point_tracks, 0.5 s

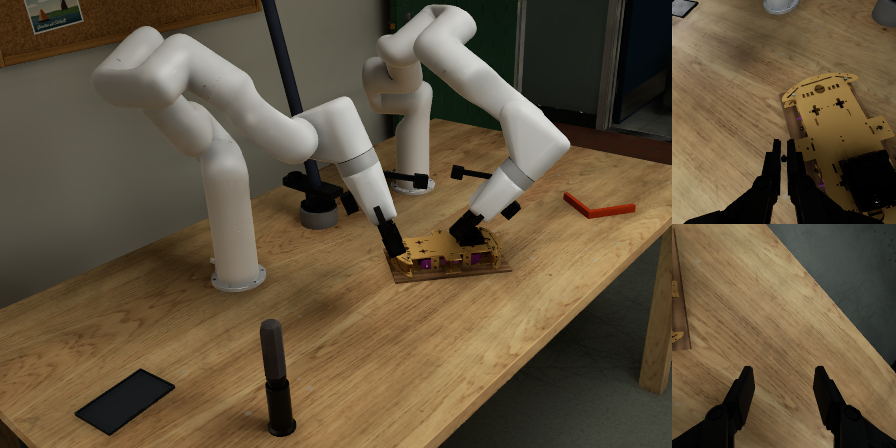R 107 30 1332, 42 88 22, 0 25 -97, 62. L 271 8 1527, -64 69 34, 16 -31 94, 6. Camera 815, -6 -90 -44
0: (365.7, 182.1, 1.305)
1: (390.2, 233.5, 1.371)
2: (393.4, 245.3, 1.292)
10: (501.3, 187.5, 1.486)
11: (460.9, 224.7, 1.539)
12: (461.0, 228.6, 1.514)

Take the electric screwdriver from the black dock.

0: (330.7, 187.0, 1.195)
1: (348.3, 242.7, 1.272)
2: (350.5, 259.7, 1.194)
10: (477.8, 186.6, 1.506)
11: (451.8, 228.5, 1.573)
12: (451.0, 232.5, 1.556)
